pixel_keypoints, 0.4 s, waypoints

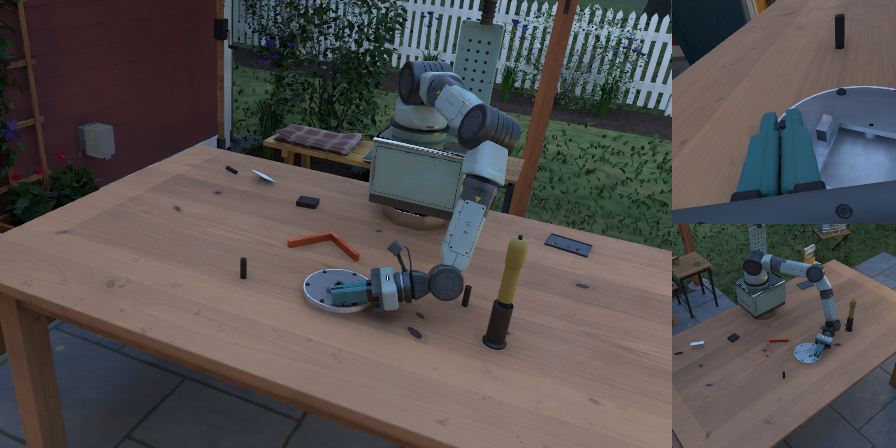R 3 146 1204, -99 12 8, 2 -44 90, 6. Camera 696, 8 -90 -44

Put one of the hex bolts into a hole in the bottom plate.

R557593500500611494501595506
